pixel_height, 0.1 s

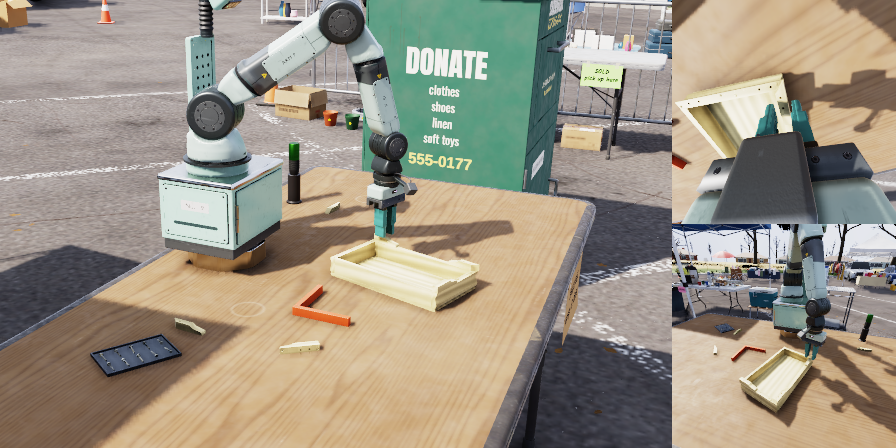R 135 690 1886, 0 100 0, 67 0 75, 23. Camera 770, 1 34 94, 100 -2 0

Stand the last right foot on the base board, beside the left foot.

R379223086500513500500
